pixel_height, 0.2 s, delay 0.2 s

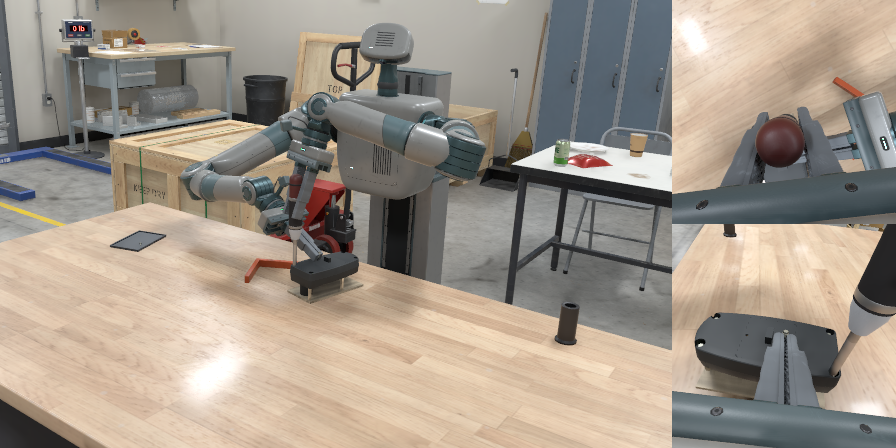R -29 638 1695, 63 45 -63, -71 0 -70, 2. L -87 515 1658, -27 95 -18, -56 0 83, 33. Camera 730, 1 31 95, 100 -3 0

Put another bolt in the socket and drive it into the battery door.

R314243119498501497498 L295185277500500500482
